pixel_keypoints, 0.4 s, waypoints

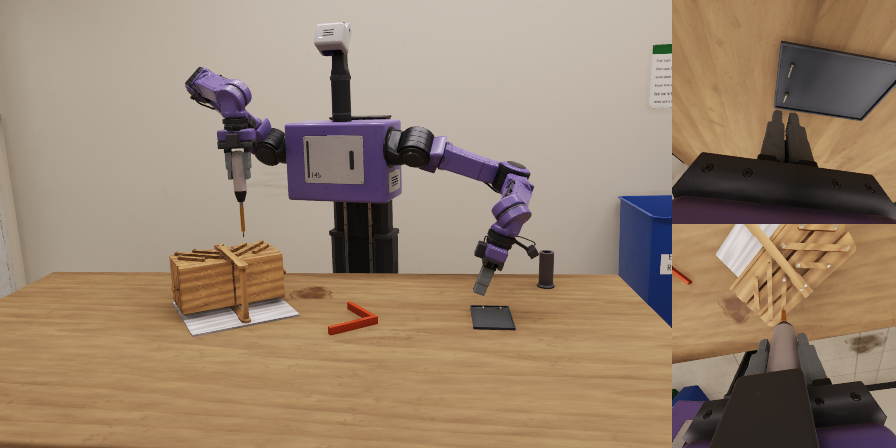R -264 -135 1685, 4 98 21, -99 0 15, 36. L 364 163 1555, -30 91 27, -19 22 -96, 8. Base. Camera 1324, -4 -98 -21

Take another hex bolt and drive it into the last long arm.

R401361502408427504400427501 L658546504640612502640605506 B500500500
